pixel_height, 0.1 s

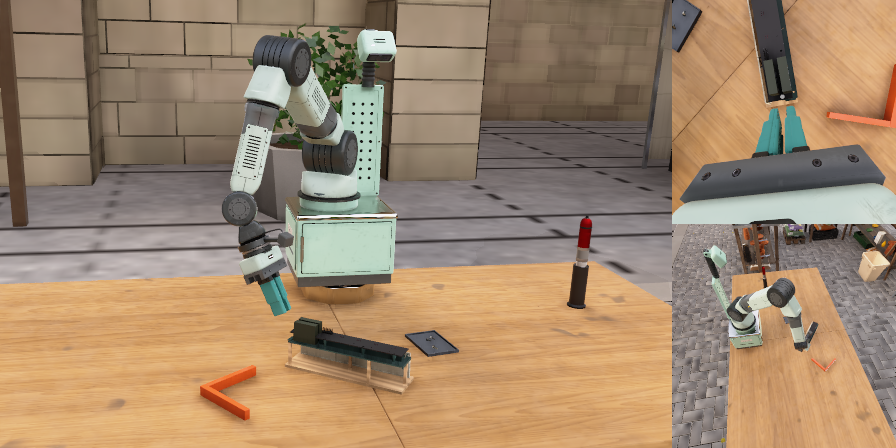R -98 575 1442, 40 90 -19, -42 0 -91, 10. Camera 693, 1 26 97, 100 -3 0

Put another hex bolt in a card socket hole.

R280306119500498501500
